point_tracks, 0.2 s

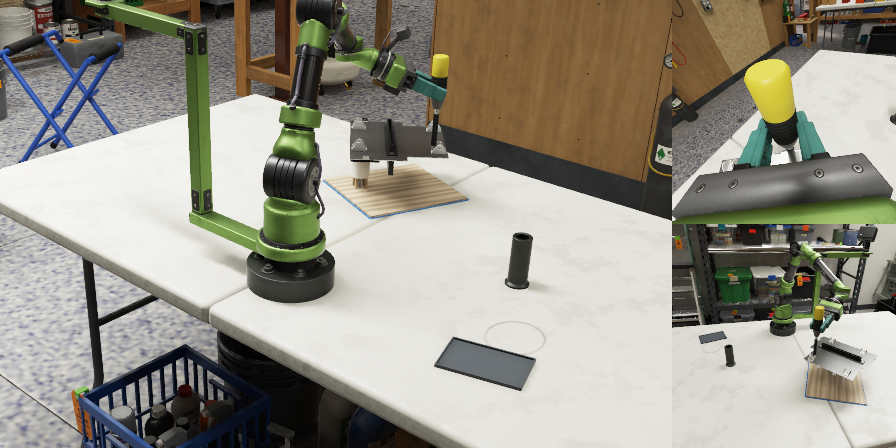R 225 -292 2000, 90 39 18, -1 43 -90, 35. Camera 1618, 3 -90 -43
0: (388.8, 67.1, 1.979)
1: (436.5, 86.5, 2.025)
2: (438.8, 93.8, 1.975)

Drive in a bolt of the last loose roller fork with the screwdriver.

0: (388.6, 69.9, 1.982)
1: (436.4, 89.8, 2.023)
2: (438.3, 95.9, 1.983)
